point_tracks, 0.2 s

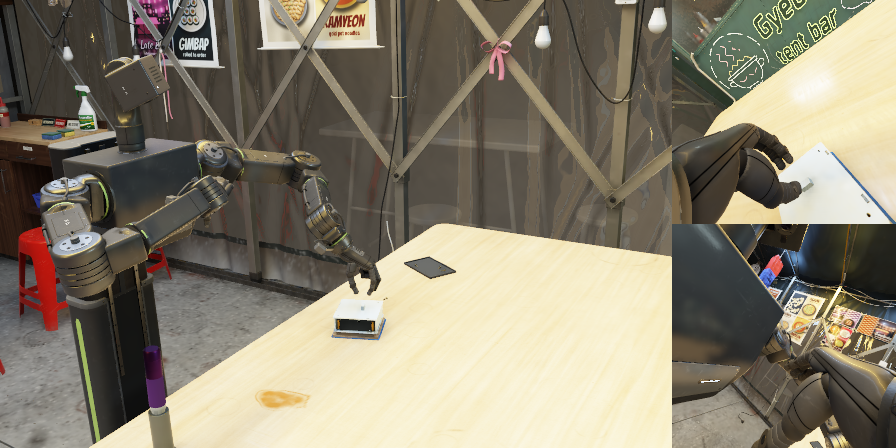R -289 -43 1662, -13 54 83, 11 -83 55, 81, tips 12 -11 103, 18 89 104, 3 90 105, -11 90 102, -24 88 86. L 69 168 1817, 6 96 26, -98 0 21, 22, tips 13 -22 104, 20 -56 106, 5 -57 105, -8 -34 55, -18 -33 50. Base. Camera 837, -5 -95 -31
0: (209.5, 173.7, 1.562)
1: (206.1, 222.3, 1.635)
2: (214.9, 187.1, 1.690)
3: (0.012, -0.011, 0.103)
4: (0.018, 0.089, 0.104)
5: (0.003, 0.090, 0.105)
6: (-0.011, 0.090, 0.102)
7: (-0.024, 0.088, 0.086)
10: (359.7, 243.9, 1.786)
11: (354.0, 288.9, 1.822)
12: (370.2, 289.2, 1.813)
13: (0.013, -0.022, 0.104)
14: (0.020, -0.056, 0.106)
15: (0.005, -0.057, 0.105)
16: (-0.008, -0.034, 0.055)
17: (-0.018, -0.033, 0.050)
base: (0.000, 0.000, 0.000)

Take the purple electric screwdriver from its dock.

0: (201.1, 180.2, 1.515)
1: (207.0, 221.0, 1.613)
2: (212.7, 179.7, 1.645)
5: (0.004, 0.089, 0.105)
7: (-0.024, 0.087, 0.086)
10: (359.8, 244.0, 1.786)
11: (354.0, 289.0, 1.822)
12: (370.3, 289.3, 1.813)
